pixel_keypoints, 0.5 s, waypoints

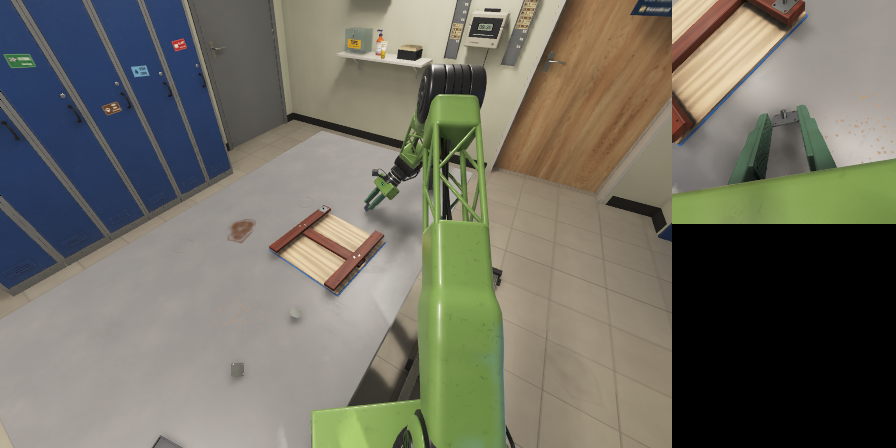R 134 -78 1149, -64 68 35, -29 -64 71, 33. Base. Head -5 42. Camera 748, 0 -74 -67

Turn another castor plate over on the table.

R551444508533479511529470503 B500500500 E501500
